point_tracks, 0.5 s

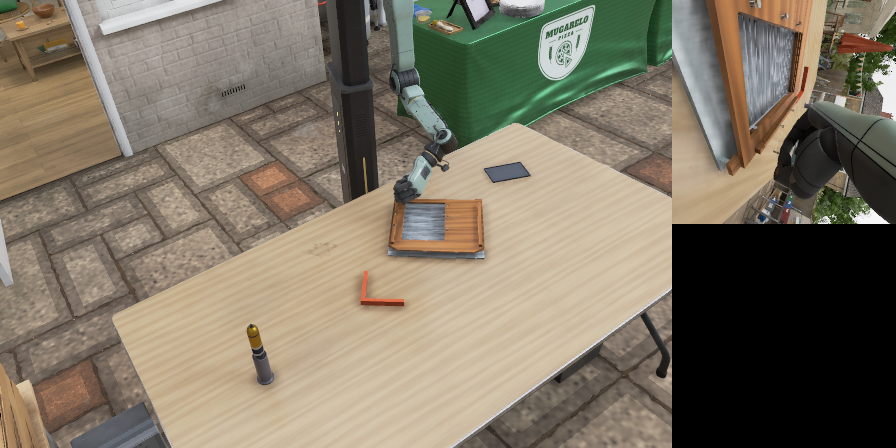R 203 -100 2091, -79 40 46, -6 70 -71, 0, tips 23 47 128, 25 63 131, 8 52 86, -14 48 77. Base. Camera 1331, -10 -77 -63
0: (421.8, 180.1, 2.036)
1: (392.5, 192.8, 2.098)
2: (392.6, 196.6, 2.084)
3: (0.023, 0.047, 0.128)
4: (0.025, 0.063, 0.131)
5: (0.008, 0.052, 0.086)
6: (-0.014, 0.048, 0.077)
base: (0.000, 0.000, 0.000)

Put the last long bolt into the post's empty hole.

0: (422.1, 180.7, 2.038)
1: (392.8, 193.6, 2.099)
2: (392.9, 197.3, 2.085)
3: (0.022, 0.048, 0.128)
4: (0.025, 0.061, 0.130)
6: (-0.014, 0.049, 0.076)
